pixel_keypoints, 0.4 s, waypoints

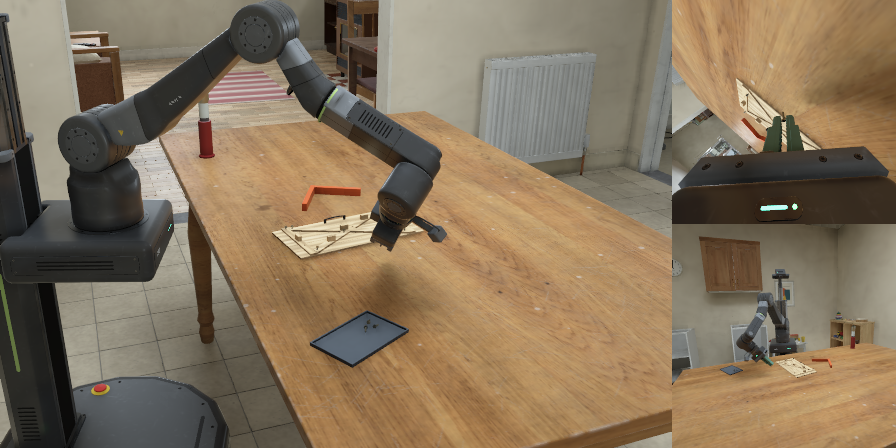R 107 26 1465, -6 37 93, -47 81 -35, 6. Base. Camera 1420, 0 -92 -39

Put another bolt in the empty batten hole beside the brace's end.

R566475546561488545554496549 B500500500
